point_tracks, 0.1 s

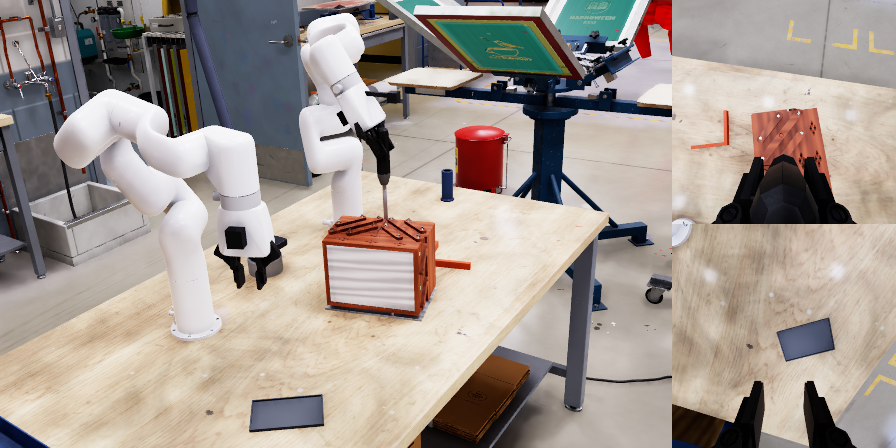R -168 100 1377, 6 92 39, 97 3 -23, 34. L 107 -190 1688, 51 85 11, -46 38 -81, 34. Camera 907, -7 -92 -39
0: (242.0, 217.5, 1.331)
1: (236.0, 273.4, 1.384)
2: (262.2, 274.8, 1.371)
10: (354.6, 99.9, 1.675)
11: (375.3, 147.0, 1.666)
12: (384.5, 140.5, 1.710)

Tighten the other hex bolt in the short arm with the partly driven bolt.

0: (242.0, 217.4, 1.331)
1: (235.9, 273.4, 1.384)
2: (262.2, 274.8, 1.371)
10: (353.9, 102.8, 1.678)
11: (377.5, 147.7, 1.683)
12: (380.9, 145.3, 1.699)
